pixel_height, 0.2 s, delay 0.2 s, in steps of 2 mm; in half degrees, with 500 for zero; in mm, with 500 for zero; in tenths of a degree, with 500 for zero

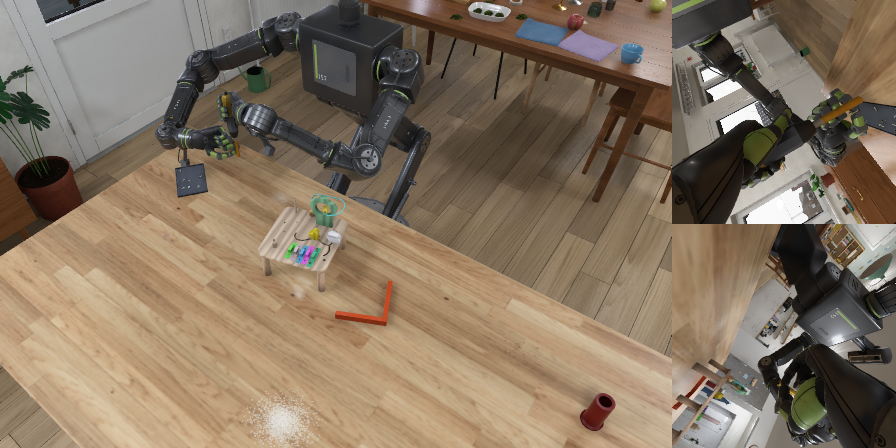R -331 965 1241, 63 -2 -78, 78 0 63, 0, tips 18 40 106, 19 53 107, 6 44 70, -10 41 61, -22 40 56. L -360 833 1244, -94 29 16, -19 -8 -98, 0, tips 65 -96 79, 21 -34 78, 5 -29 62, -11 -28 58, -27 -37 67. Base. Camera 1890, -1 71 70, 100 2 0

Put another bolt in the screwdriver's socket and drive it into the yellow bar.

R237160454511492510500t500501499i500499499m500500499l501500500 L213115528501515500500t499500501i500501496m500499497r500499497l500500497 B500500500
